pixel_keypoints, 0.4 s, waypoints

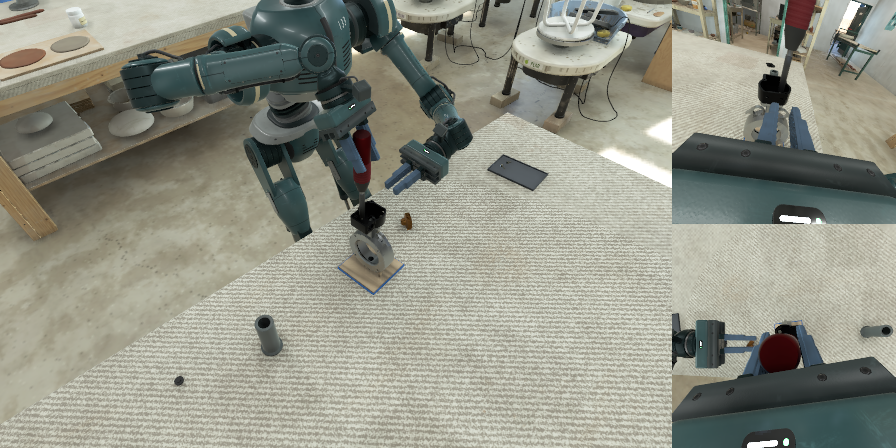R 58 -121 789, 43 81 40, -63 58 -51, 35. L 131 -86 935, -75 61 -24, -63 -54 56, 16. Base. Camera 836, -5 -68 -73

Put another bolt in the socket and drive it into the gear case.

R503322505532404495526412517 L593397500 B500500500
